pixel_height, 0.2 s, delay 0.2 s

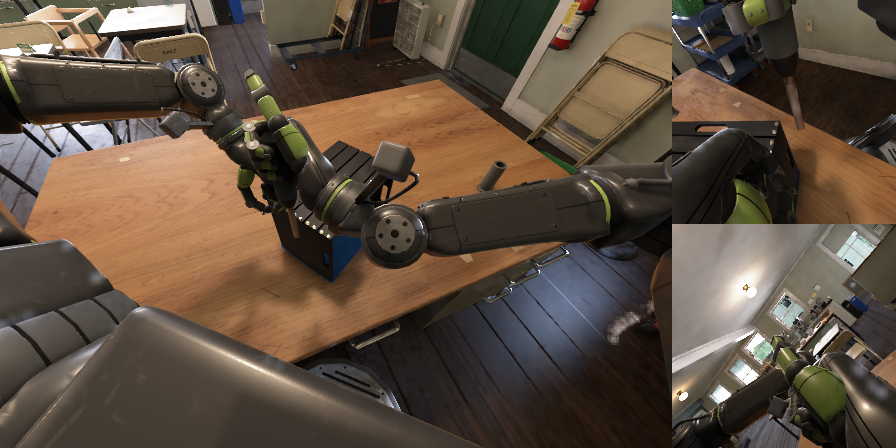R -132 178 245, -99 -10 -2, -1 -16 99, 0, tips 64 95 80, 22 34 63, 6 32 58, -12 29 54, -28 42 70. L -134 380 306, -10 93 -34, -99 -6 14, 0, tips 18 -39 106, 19 -52 108, 6 -44 67, -10 -42 60, -21 -41 54. Base. Camera 609, 0 81 59, 100 0 0

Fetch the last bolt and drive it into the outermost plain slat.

R220142431500500499500t500500500i500502499m500504498r500503496l500500498 L307198232499544494501t500498499i500503498m500500500r500501500l500500500 B500500500
